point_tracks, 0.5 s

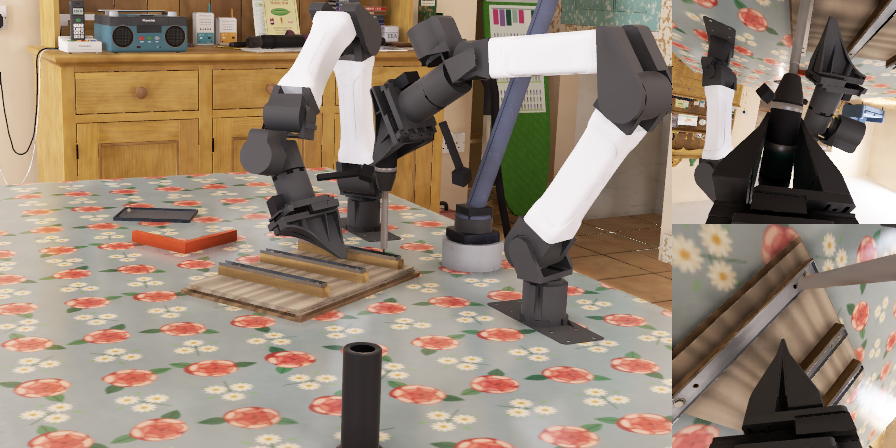R 9 45 1773, 33 93 -18, 41 -31 -86, 0. L 80 -106 1737, -58 36 73, -74 14 -66, 34. Camera 473, 2 -97 -22
0: (316.5, 182.2, 1.794)
1: (338.3, 252.6, 1.781)
2: (343.4, 249.1, 1.764)
10: (435.2, 123.2, 1.650)
11: (373.5, 157.5, 1.719)
12: (397.8, 154.0, 1.755)

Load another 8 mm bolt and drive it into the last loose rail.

0: (316.6, 182.4, 1.794)
1: (338.3, 252.8, 1.782)
2: (343.5, 249.2, 1.764)
10: (434.1, 123.4, 1.649)
11: (374.8, 157.3, 1.722)
12: (394.5, 154.3, 1.751)
